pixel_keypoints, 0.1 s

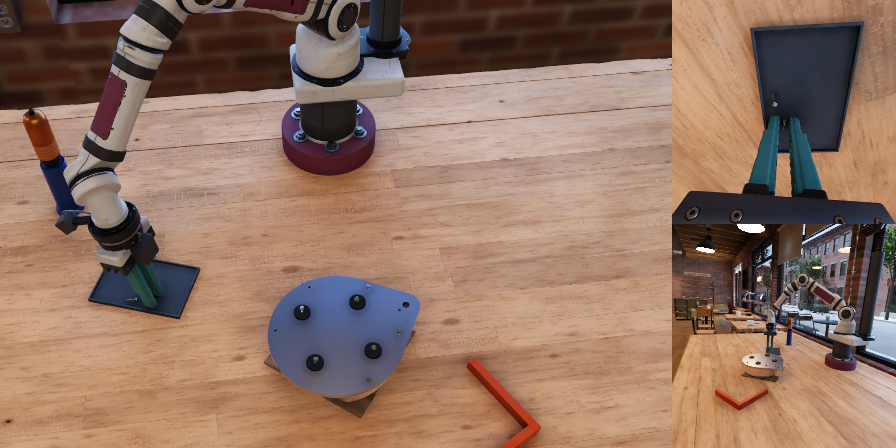R -280 108 1131, 14 67 73, 35 -72 60, 10. Camera 954, 0 -64 -77

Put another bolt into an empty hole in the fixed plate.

R289523498310614497322587499
